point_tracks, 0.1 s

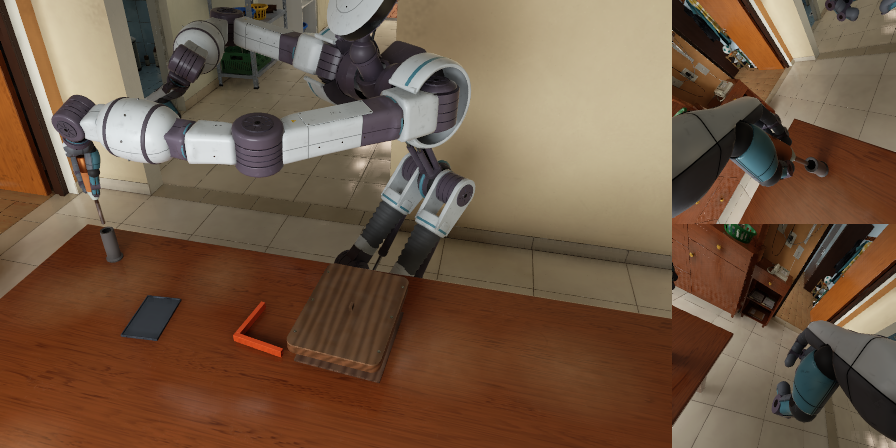R -528 -279 1670, 2 83 56, -91 -21 35, 16, tips 24 32 134, 26 84 135, 9 54 93. L -659 -99 1467, 3 88 47, 63 35 -69, 24, tips 21 -35 153, 34 -79 154, 8 -78 154. Base. Camera 971, -2 -83 -56
0: (155.7, 94.8, 1.603)
1: (168.5, 133.2, 1.663)
2: (159.0, 131.4, 1.676)
3: (0.024, 0.032, 0.134)
4: (0.026, 0.084, 0.135)
5: (0.009, 0.054, 0.093)
10: (80.6, 144.0, 1.411)
11: (94.1, 188.7, 1.452)
12: (89.0, 183.9, 1.482)
13: (0.021, -0.035, 0.153)
14: (0.034, -0.079, 0.154)
15: (0.008, -0.078, 0.154)
base: (0.000, 0.000, 0.000)

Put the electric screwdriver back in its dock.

0: (155.8, 94.8, 1.603)
1: (168.6, 133.1, 1.663)
2: (159.1, 131.3, 1.676)
10: (83.3, 149.5, 1.421)
11: (95.7, 192.9, 1.467)
12: (92.3, 189.7, 1.487)
13: (0.023, -0.058, 0.146)
14: (0.031, -0.067, 0.150)
15: (0.008, -0.068, 0.149)
base: (0.000, 0.000, 0.001)
